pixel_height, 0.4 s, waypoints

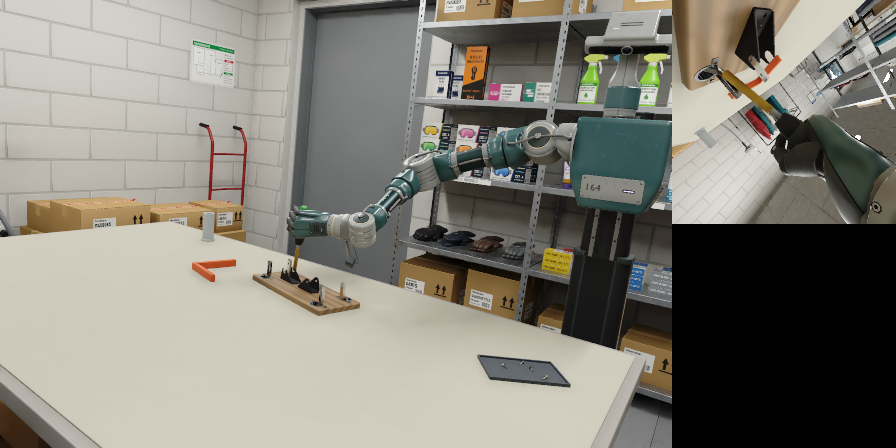R -100 249 1416, -53 -15 84, -84 21 -50, 0, tips 35 64 102, 20 38 67, 5 37 67, -9 33 63, -22 31 60. Base. Camera 420, 2 18 98, 100 -9 0

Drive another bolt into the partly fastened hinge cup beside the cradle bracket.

R291219167500500500501t499500500i500508490m500507492r499508491l500509487 B500500500
